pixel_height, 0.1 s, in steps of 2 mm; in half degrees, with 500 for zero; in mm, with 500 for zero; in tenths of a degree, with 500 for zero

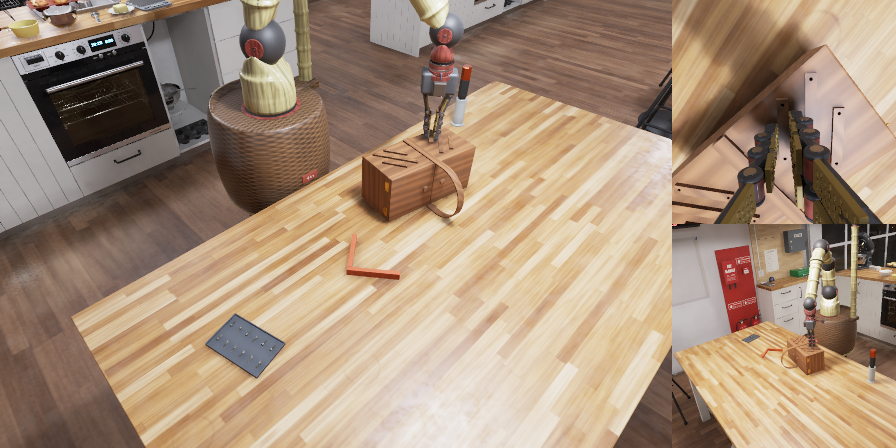R 258 646 1105, -1 100 0, 99 1 -12, 10. Base. Camera 1587, -2 67 74, 100 2 0

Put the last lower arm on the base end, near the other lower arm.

R430131469500501500490
